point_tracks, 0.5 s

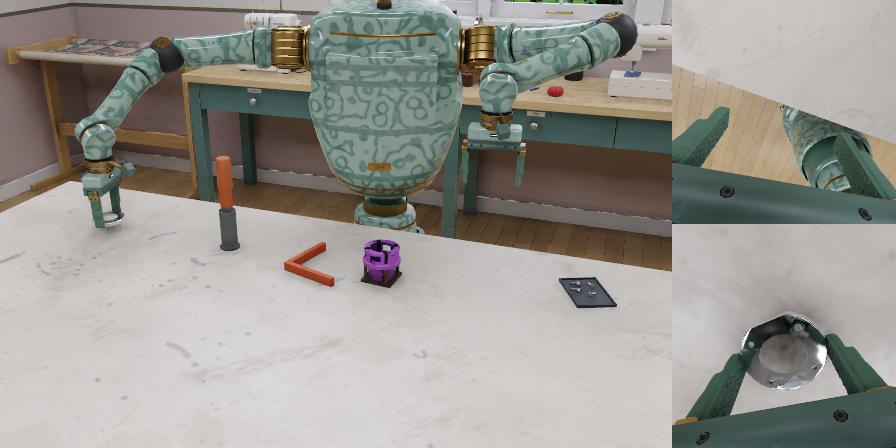R -568 -21 1743, 2 91 40, -17 40 -90, 79. L 343 -100 1545, 1 92 40, -97 -9 24, 103. Base. Camera 705, -1 -92 -40
0: (99.9, 169.2, 1.694)
1: (116.2, 207.2, 1.788)
2: (97.8, 222.7, 1.698)
10: (494.4, 125.2, 1.497)
11: (462.0, 175.9, 1.560)
12: (518.9, 180.1, 1.531)
base: (0.000, 0.000, 0.000)

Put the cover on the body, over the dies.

0: (126.5, 142.7, 1.629)
1: (141.7, 184.4, 1.717)
2: (124.6, 197.5, 1.638)
10: (494.4, 125.4, 1.497)
11: (462.0, 176.0, 1.560)
12: (518.9, 180.2, 1.531)
